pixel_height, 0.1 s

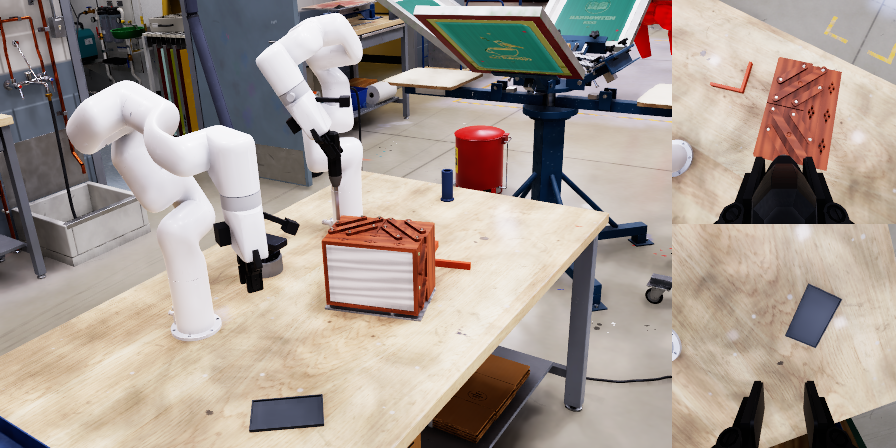R -208 618 1230, 0 100 0, 43 0 -90, 34. L -43 506 1672, 49 87 -6, -13 0 -99, 32. Camera 907, -3 39 92, 100 7 0

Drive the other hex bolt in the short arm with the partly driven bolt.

L333141417500504500468
